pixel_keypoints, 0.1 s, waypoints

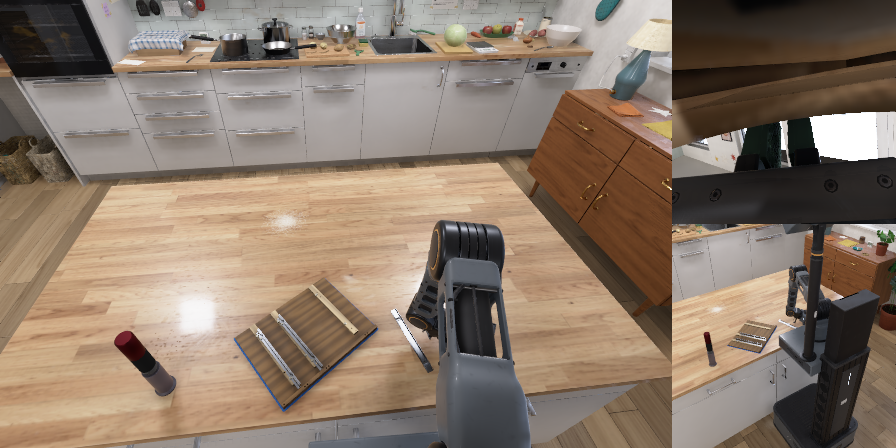R 365 329 823, 79 61 7, 42 -62 67, 10. Base. Camera 829, 0 -73 -68

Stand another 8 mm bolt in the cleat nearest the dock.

R607652501642699504644689496 B500500500
